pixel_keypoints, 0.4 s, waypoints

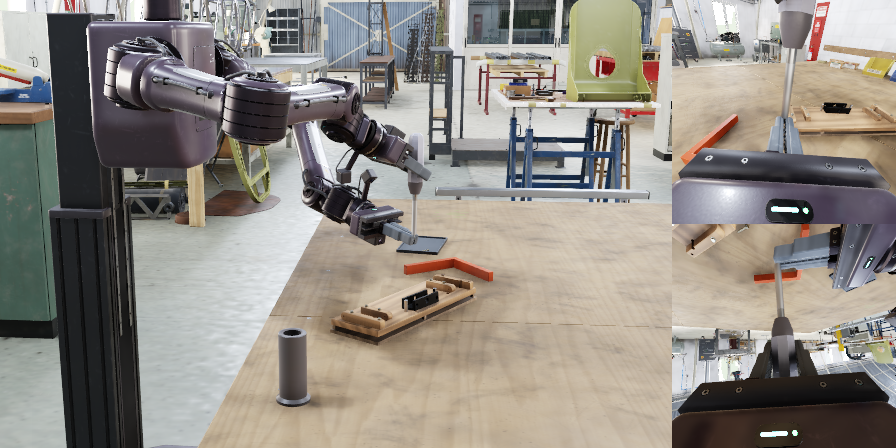R 164 -102 1698, 73 43 52, -49 -20 85, 29. L 150 29 1733, 67 34 -66, -73 15 -66, 2. Base. Camera 1265, 0 -97 -22

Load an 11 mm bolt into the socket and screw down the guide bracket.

R547380488584422509576421493 L545487511571520503577518499 B500500500
